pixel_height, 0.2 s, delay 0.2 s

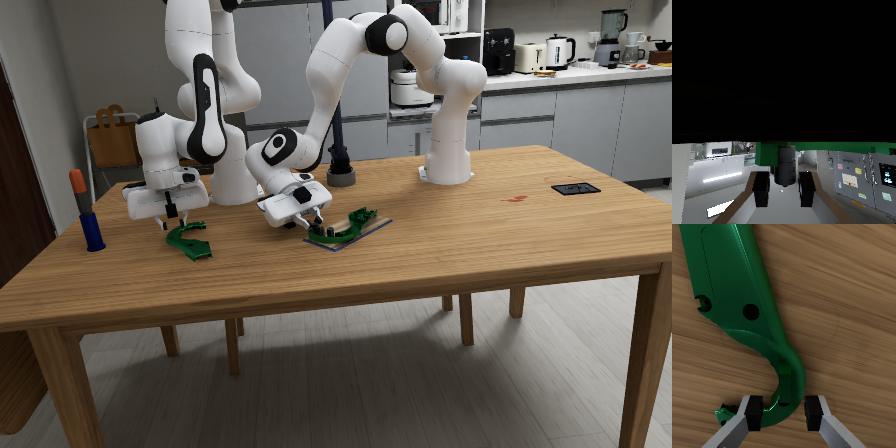R -463 461 1178, 0 100 -1, -92 0 -39, 34. L -94 478 1170, 58 53 -62, 73 -1 68, 24. Camera 519, -3 38 92, 100 7 0

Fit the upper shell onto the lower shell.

R173230038 L312221041
